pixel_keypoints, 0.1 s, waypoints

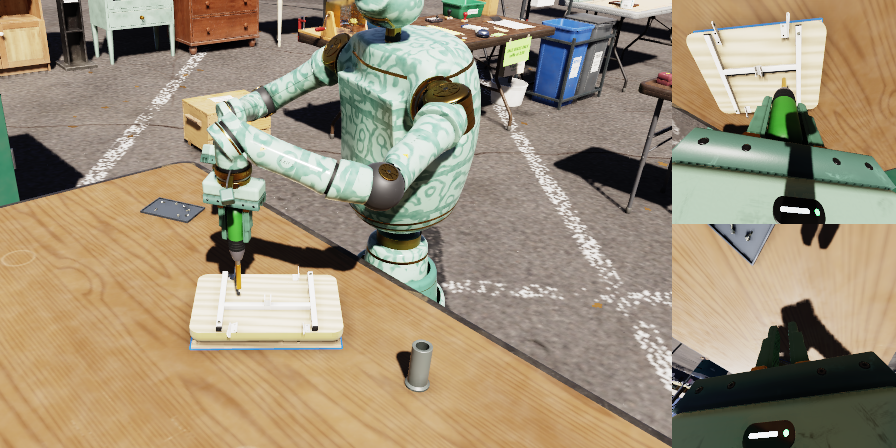R -308 -80 1728, -17 99 3, 76 11 64, 14. L -197 19 1307, -4 85 53, -97 -15 17, 33. Base. Camera 849, 6 -88 -47

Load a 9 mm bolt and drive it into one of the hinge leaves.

R381383496368449509381453497 L397456450389536453410541454 B500500500
